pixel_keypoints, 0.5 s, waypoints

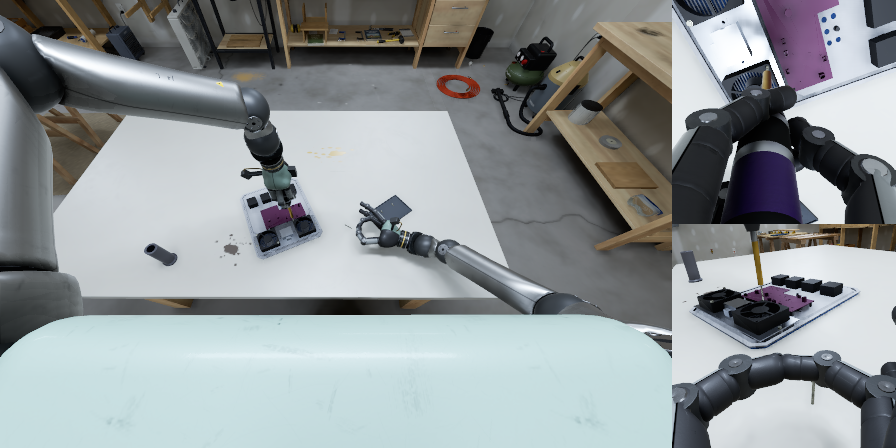R 72 6 776, -94 -28 20, 35 -81 47, 0, tips 0 -7 128, 23 78 145, 0 4 129, -23 78 145. L -157 -92 714, 4 43 90, 0 -90 43, 24, tips 0 9 144, 23 -1 147, 0 -33 146, -23 10 140. Base. Head 0 60. Camera 748, 0 -50 -87

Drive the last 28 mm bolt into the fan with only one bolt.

R554516500519504500521497500t500504498i500500500m500494497r500500500 L439415485450447483449458492t500482491i500501500m500527492r500500500 B500500500
